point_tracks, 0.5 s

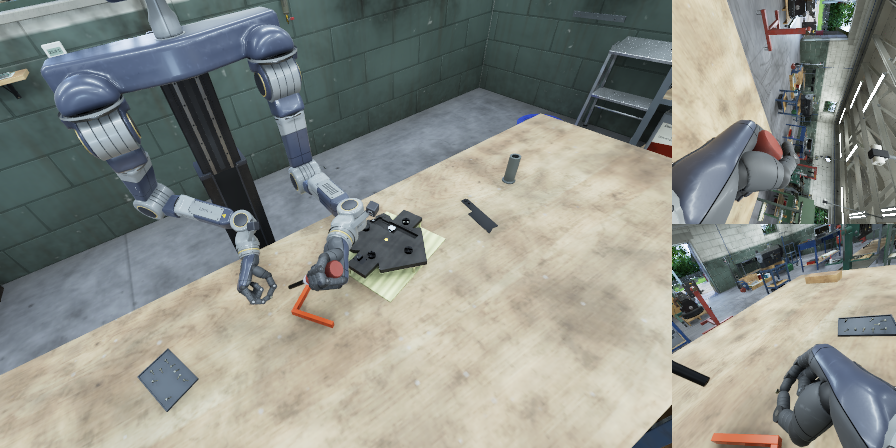R -177 206 878, 73 69 4, -56 63 -53, 0, tips 18 38 106, 19 51 108, 7 45 63, -10 43 56, -22 42 51. L -58 105 622, -73 15 -67, -39 -89 23, 0, tips 36 -65 102, 19 -34 73, 5 -33 72, -9 -29 67, -21 -29 66. Base. Camera 829, -12 -72 -68
0: (237.6, 268.7, 0.874)
1: (272.6, 296.0, 0.884)
2: (267.6, 301.5, 0.873)
3: (0.018, 0.038, 0.106)
4: (0.019, 0.051, 0.108)
5: (0.007, 0.045, 0.063)
6: (-0.010, 0.043, 0.056)
7: (-0.022, 0.042, 0.051)
10: (348.6, 263.0, 0.702)
11: (303.1, 272.6, 0.624)
12: (307.0, 282.2, 0.619)
13: (0.036, -0.065, 0.102)
14: (0.019, -0.034, 0.073)
15: (0.005, -0.033, 0.072)
16: (-0.009, -0.029, 0.067)
17: (-0.021, -0.029, 0.066)
base: (0.000, 0.000, 0.000)

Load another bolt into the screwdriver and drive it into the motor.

0: (244.3, 265.1, 0.884)
1: (280.0, 290.5, 0.895)
2: (275.4, 296.1, 0.883)
3: (0.018, 0.042, 0.104)
4: (0.020, 0.047, 0.105)
6: (-0.011, 0.043, 0.056)
7: (-0.021, 0.042, 0.051)
10: (348.7, 262.6, 0.702)
11: (303.2, 272.2, 0.624)
12: (307.2, 282.1, 0.619)
13: (0.033, -0.071, 0.098)
14: (0.022, -0.042, 0.054)
15: (0.005, -0.044, 0.055)
16: (-0.011, -0.043, 0.054)
17: (-0.022, -0.039, 0.048)
